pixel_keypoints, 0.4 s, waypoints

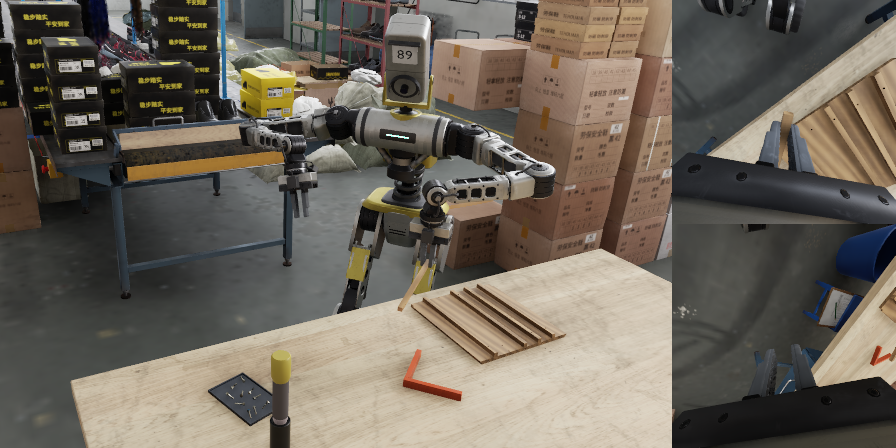R -105 -32 1927, 11 99 3, 92 -9 -38, 21. L 257 107 1791, -5 92 40, 93 19 -32, 12. Base. Camera 897, 5 -92 -39

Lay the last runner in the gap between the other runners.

R464428491463488491476486492 L602497501601557503594554500 B527502571
